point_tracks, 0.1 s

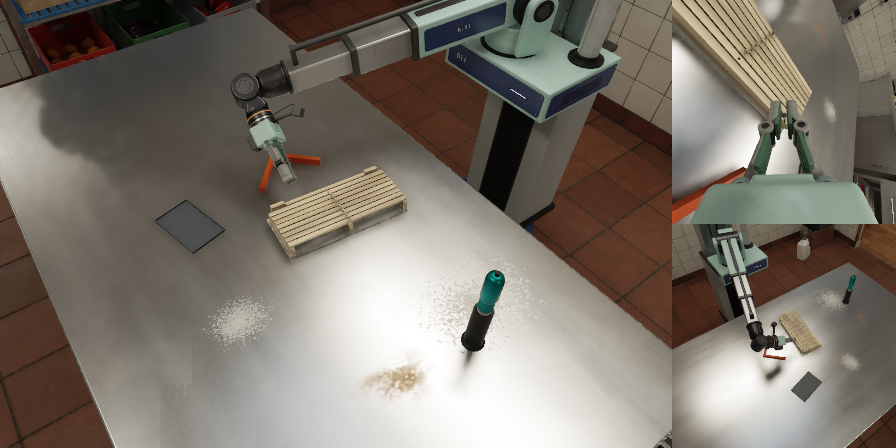R -112 -112 1288, 44 89 -10, -28 3 -96, 6. Base. Camera 987, 0 -66 -75
0: (265.2, 130.2, 1.301)
1: (289.2, 175.4, 1.301)
2: (285.1, 174.7, 1.276)
base: (0.000, 0.000, 0.000)

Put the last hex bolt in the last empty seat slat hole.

0: (279.2, 131.6, 1.317)
1: (305.7, 172.8, 1.298)
2: (298.3, 173.4, 1.278)
